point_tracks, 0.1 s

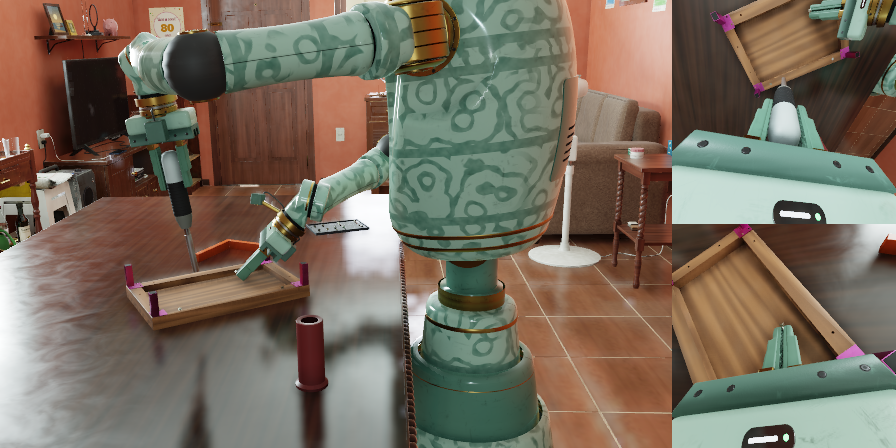R -191 101 1427, -69 71 13, -9 -25 96, 2. L -281 -75 1207, 15 94 30, 99 -13 -11, 32. Base. Camera 483, -3 -97 -26
0: (282.2, 230.5, 1.412)
1: (242.6, 273.4, 1.417)
2: (243.1, 270.0, 1.438)
10: (158.8, 112.5, 1.171)
11: (188.9, 178.2, 1.204)
12: (160.4, 182.2, 1.210)
base: (0.000, 0.000, 0.000)

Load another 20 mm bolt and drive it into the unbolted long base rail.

0: (282.3, 224.8, 1.411)
1: (243.0, 268.0, 1.416)
2: (243.4, 265.0, 1.435)
10: (154.2, 109.6, 1.202)
11: (192.9, 168.1, 1.240)
12: (171.9, 175.1, 1.247)
